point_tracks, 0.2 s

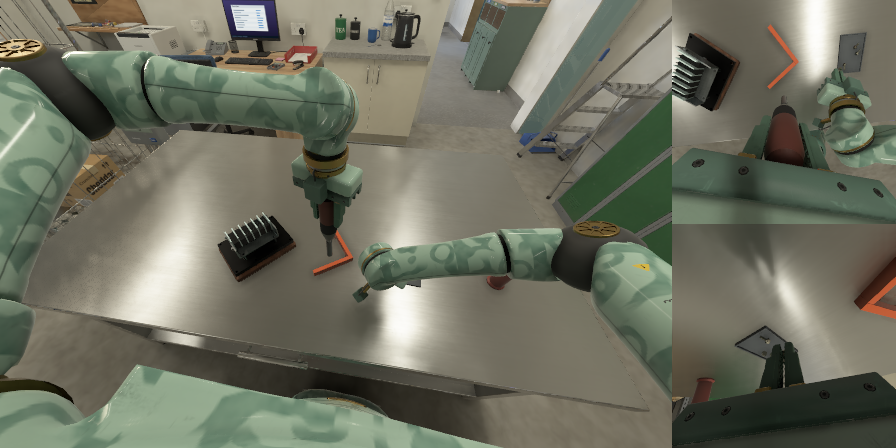R 149 128 628, 29 22 93, -82 -44 36, 5. L -16 -16 449, 0 64 77, 87 39 -32, 37. Base. Head 10 50. Camera 626, 0 -64 -77
0: (384.4, 267.0, 0.516)
1: (392.2, 270.8, 0.623)
2: (384.3, 266.3, 0.632)
10: (325.3, 164.8, 0.357)
11: (339.4, 220.5, 0.440)
12: (315.1, 209.8, 0.458)
base: (0.000, 0.000, 0.000)
head: (0.174, 0.871)

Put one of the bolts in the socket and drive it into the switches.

0: (373.5, 277.2, 0.506)
1: (383.0, 269.2, 0.617)
2: (373.8, 265.6, 0.624)
10: (325.4, 164.2, 0.356)
11: (337.3, 219.2, 0.441)
12: (317.2, 210.4, 0.456)
